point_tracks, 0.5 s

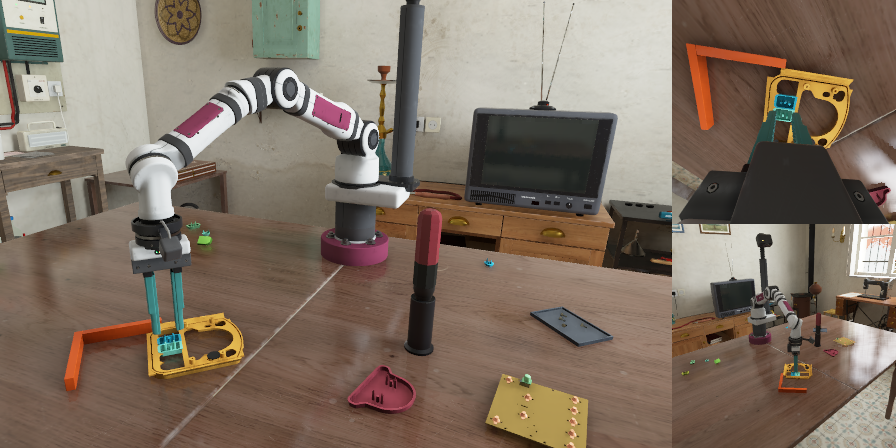R -265 156 709, -2 95 30, 90 -12 43, 22. Camera 416, 2 -95 -30
0: (159.3, 250.9, 0.674)
1: (152.3, 325.2, 0.700)
2: (180.7, 319.5, 0.719)

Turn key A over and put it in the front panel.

0: (169.6, 207.7, 0.766)
1: (157.7, 279.5, 0.771)
2: (189.5, 268.5, 0.824)
